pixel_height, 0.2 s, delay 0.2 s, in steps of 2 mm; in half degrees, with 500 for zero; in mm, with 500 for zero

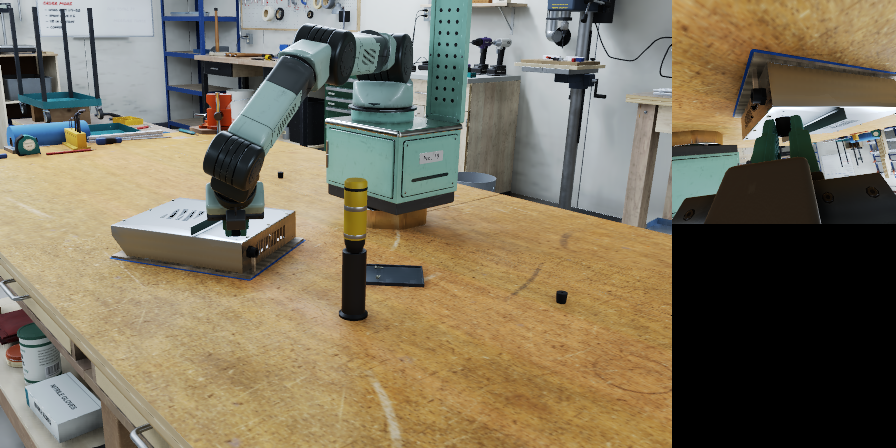R -177 354 1150, -11 69 72, -99 0 -16, 16. Camera 1217, 0 29 96, 100 -1 0

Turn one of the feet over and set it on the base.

R235227427500500500485
